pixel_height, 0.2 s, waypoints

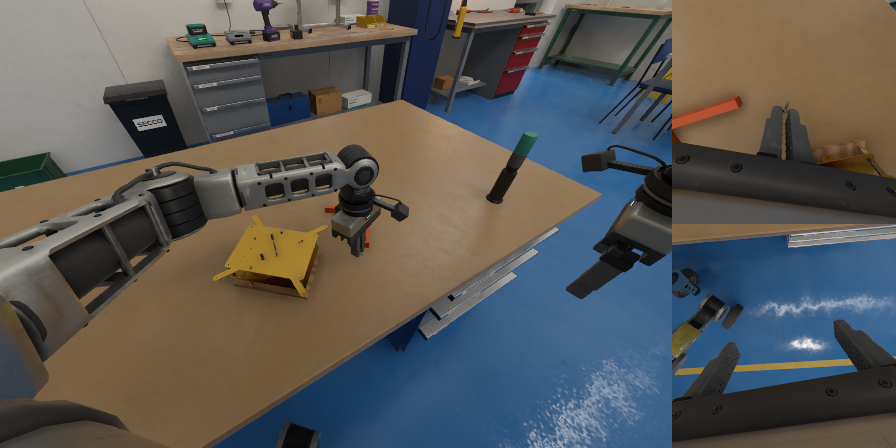R 382 308 219, 0 100 0, 78 0 63, 108. L 49 444 363, 7 100 -5, -61 0 -79, 6. Base. Head 14 45. Camera 503, 0 71 71, 100 0 0

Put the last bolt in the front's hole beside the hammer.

R592265195 L350243071498477495494 B499500500
